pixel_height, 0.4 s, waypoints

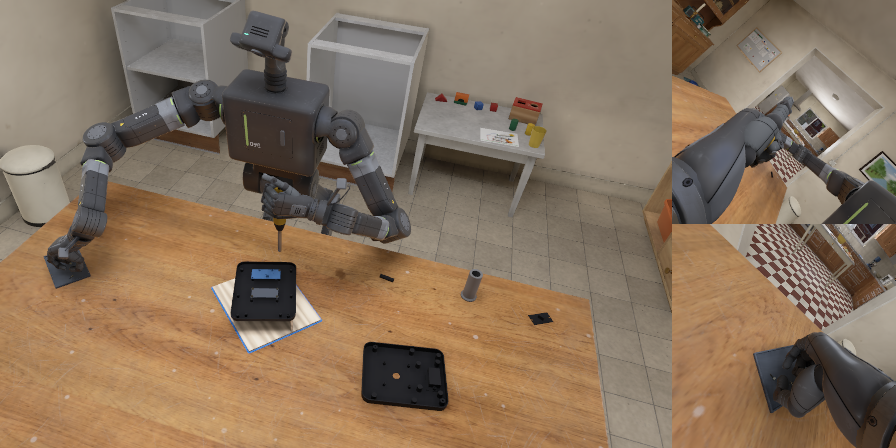R -692 1100 1030, 0 100 0, -98 0 19, 3, tips 18 34 107, 19 60 108, 6 43 75, -10 40 66, -22 39 59. L -127 779 1077, -68 -11 72, 70 19 69, 0, tips 66 -95 80, 21 -37 71, 5 -34 68, -11 -36 71, -29 -44 73. Base. Camera 1126, 5 65 76, 100 -7 0

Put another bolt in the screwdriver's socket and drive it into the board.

R070276003499500500501t500499501i500500500m500500500r500500500l501499499 L265180347499500500500t499499500i500499497m500499495r500500495l500500499 B500500500
